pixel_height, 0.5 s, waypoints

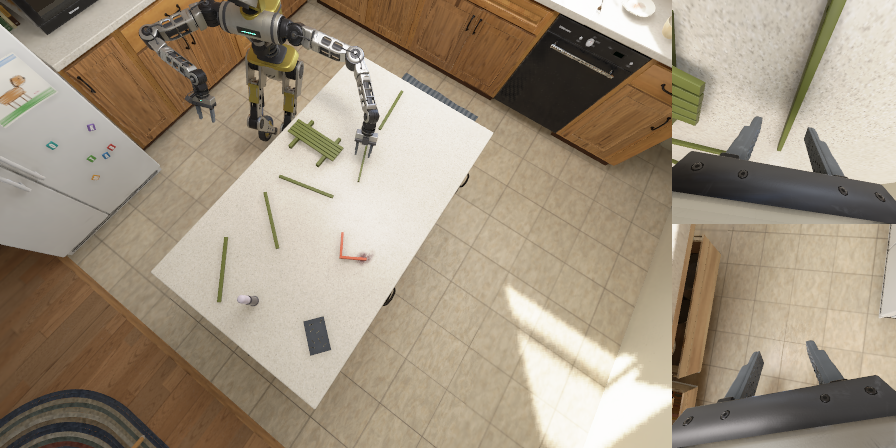R -637 1272 977, -11 91 -39, -96 0 27, 60. L 188 1306 803, -10 90 -42, 97 0 -23, 60. Base. Camera 1364, 3 95 30, 100 -4 0

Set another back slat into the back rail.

R206117093 L359156025500500500500 B500500500
